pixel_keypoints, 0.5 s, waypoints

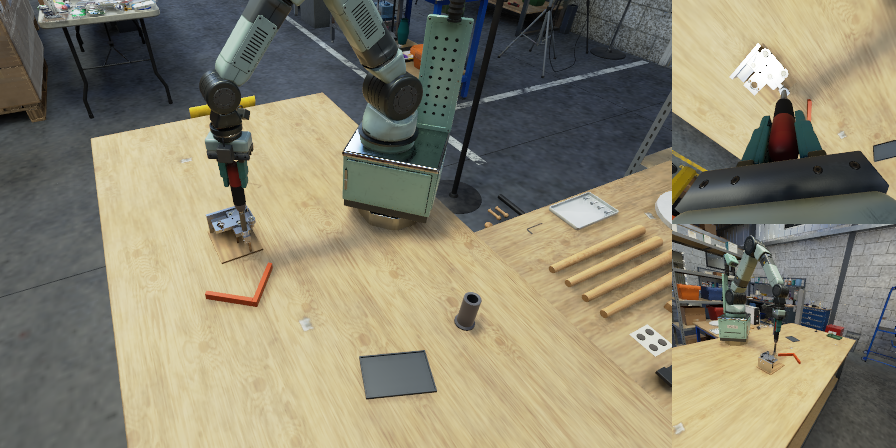R -241 -105 1029, -1 75 66, 100 5 -5, 32. Camera 841, 1 -75 -66

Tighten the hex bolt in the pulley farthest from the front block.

R393370503396435502404435503
